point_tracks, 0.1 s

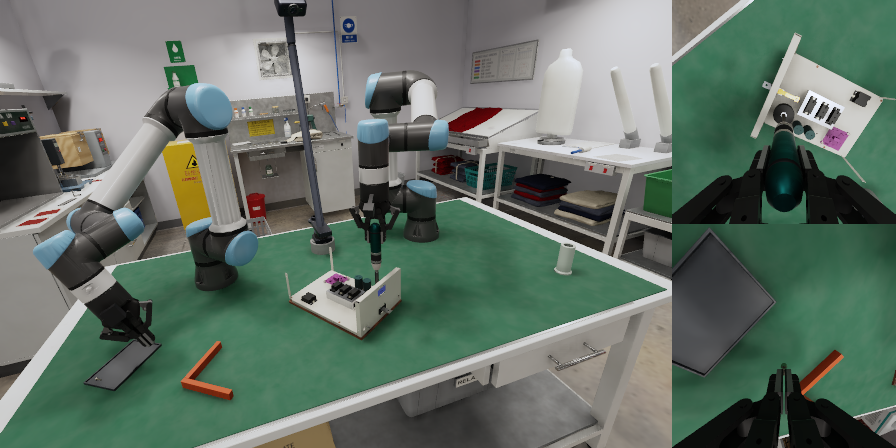R -462 273 776, 44 81 38, 76 -56 31, 2. L 108 28 876, 7 93 37, -96 -4 28, 30. Camera 1360, -8 -92 -38
0: (108.8, 300.2, 0.730)
1: (139.8, 338.9, 0.772)
2: (148.4, 332.8, 0.779)
10: (373.4, 190.9, 0.832)
11: (365.5, 232.7, 0.883)
12: (383.6, 233.6, 0.869)

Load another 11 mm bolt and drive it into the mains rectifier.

0: (112.8, 298.6, 0.737)
1: (147.1, 335.0, 0.780)
2: (154.3, 329.7, 0.783)
10: (373.1, 192.3, 0.834)
11: (367.0, 234.0, 0.884)
12: (381.5, 234.8, 0.873)
